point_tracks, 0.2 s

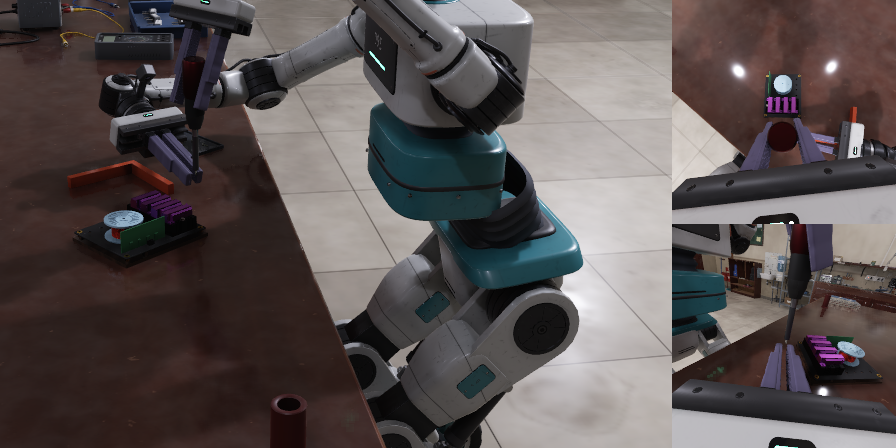R -241 -82 1827, 58 57 -58, -79 23 -57, 9. L -231 -198 1743, -26 96 6, -84 -26 47, 37. Base. Camera 758, 4 -91 -42
0: (154.6, 135.6, 1.896)
1: (197.2, 172.1, 1.835)
2: (182.4, 175.5, 1.819)
10: (208.2, 24.2, 1.735)
11: (174.7, 94.4, 1.756)
12: (203.0, 101.8, 1.729)
base: (0.000, 0.000, 0.000)

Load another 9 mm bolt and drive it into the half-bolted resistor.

0: (149.1, 124.3, 1.910)
1: (191.4, 161.7, 1.851)
2: (176.2, 166.8, 1.837)
10: (207.4, 15.3, 1.715)
11: (176.1, 86.4, 1.739)
12: (196.5, 92.8, 1.714)
